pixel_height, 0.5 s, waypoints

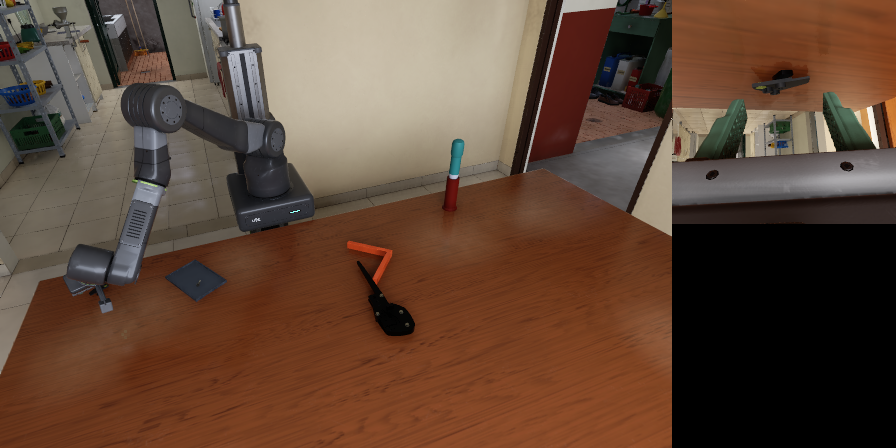R -656 672 792, -48 69 54, -74 1 -67, 66. Base. Camera 703, -2 55 84, 100 4 0

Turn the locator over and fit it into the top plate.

R097286015500500500500 B500500500
